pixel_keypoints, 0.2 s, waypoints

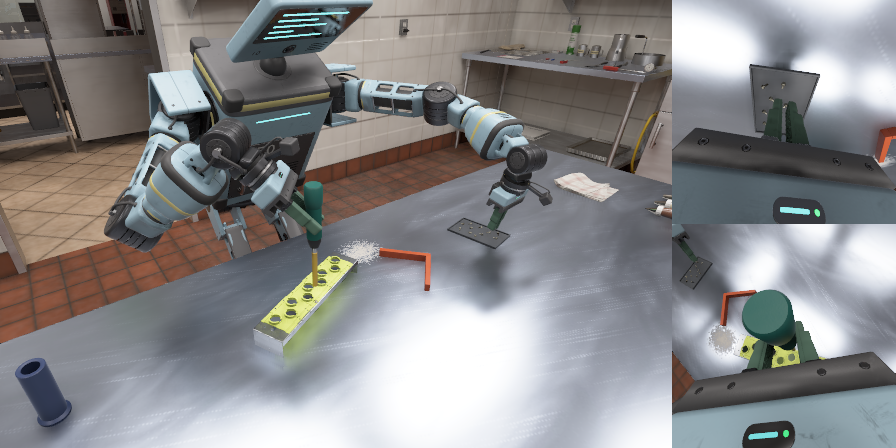R -38 -4 745, 71 64 31, -6 49 -87, 29. L 439 1 1118, -15 78 61, -76 31 -57, 7. Base. Camera 601, 0 -87 -49

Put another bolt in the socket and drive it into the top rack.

R429430497479490482478499516 L673454507653508505659503509 B500500500
